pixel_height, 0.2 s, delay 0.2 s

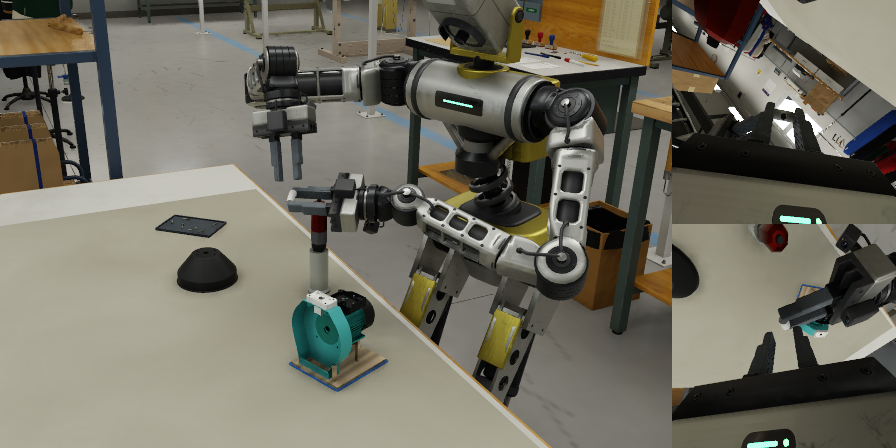R -86 447 1334, 8 92 -39, 94 -19 -27, 26. L -70 492 1320, -98 3 20, -17 40 -90, 27. Base. Camera 724, 0 38 93, 100 -1 0

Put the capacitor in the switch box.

R287174275 L296199232500500500494 B500500500
